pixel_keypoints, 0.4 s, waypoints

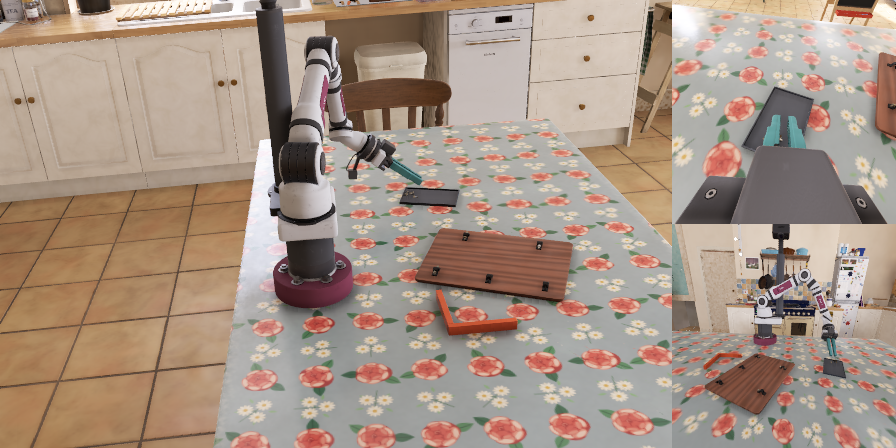R 213 -119 1865, 83 49 28, 3 45 -89, 10. Camera 819, -7 -89 -46

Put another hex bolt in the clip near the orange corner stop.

R540421511
